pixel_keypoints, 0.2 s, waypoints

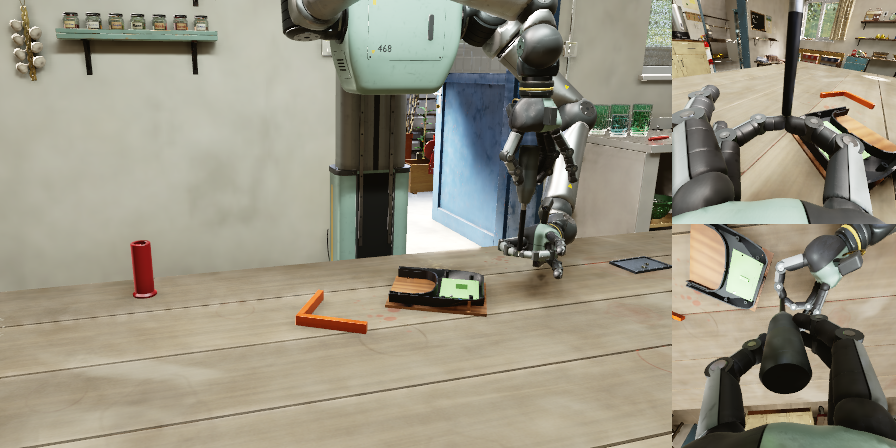R 365 -90 1081, 1 96 27, 96 -8 26, 27, tips 0 -23 144, 23 18 146, 0 22 146, -23 78 145. L 362 60 1128, -62 20 -76, -78 -16 60, 0, tips 0 9 129, 23 -78 145, 0 -4 131, -23 -78 145. Base. Camera 1211, 0 -97 -26

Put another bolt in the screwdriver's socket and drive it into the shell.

R697330501686427499698425504t500528487i500478490m500475490r500500500 L703524500675542502688546499t500494496i500500500m500510494 B500500500
